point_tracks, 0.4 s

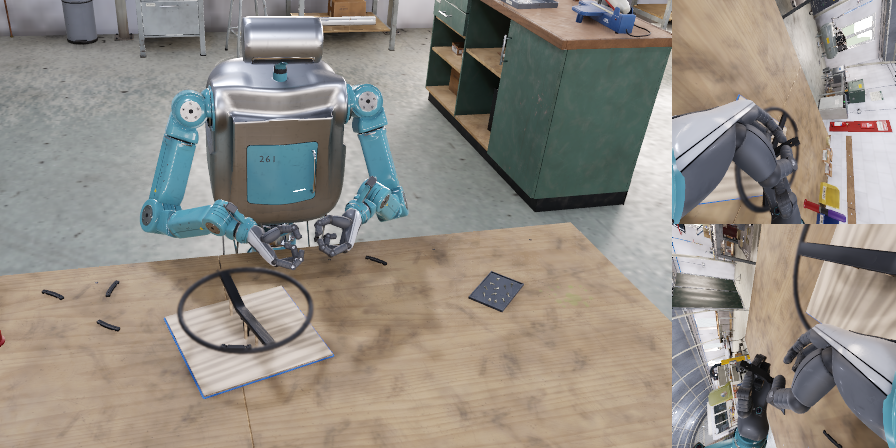R -74 46 1636, 98 -20 -7, 18 97 -17, 12, tips 17 28 107, 18 67 107, 6 43 74. L -51 32 1602, -89 6 -45, -21 -94 28, 0, tips 18 -36 106, 19 -58 107, 6 -45 63. Base. Camera 1093, 5 -85 -52
0: (254.5, 252.4, 1.645)
1: (302.6, 235.9, 1.639)
2: (305.0, 249.3, 1.633)
3: (0.017, 0.028, 0.107)
4: (0.018, 0.067, 0.107)
5: (0.006, 0.043, 0.074)
10: (358.5, 233.2, 1.657)
11: (312.3, 232.7, 1.605)
12: (314.0, 240.9, 1.599)
13: (0.018, -0.036, 0.106)
14: (0.019, -0.058, 0.107)
15: (0.006, -0.045, 0.063)
base: (0.000, 0.000, 0.000)

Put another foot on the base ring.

0: (265.6, 248.7, 1.637)
1: (313.9, 232.3, 1.627)
2: (316.2, 245.8, 1.622)
3: (0.017, 0.027, 0.107)
4: (0.018, 0.066, 0.108)
5: (0.006, 0.044, 0.075)
10: (358.5, 233.2, 1.657)
11: (312.3, 232.7, 1.605)
12: (314.0, 240.9, 1.600)
13: (0.018, -0.041, 0.103)
14: (0.019, -0.053, 0.105)
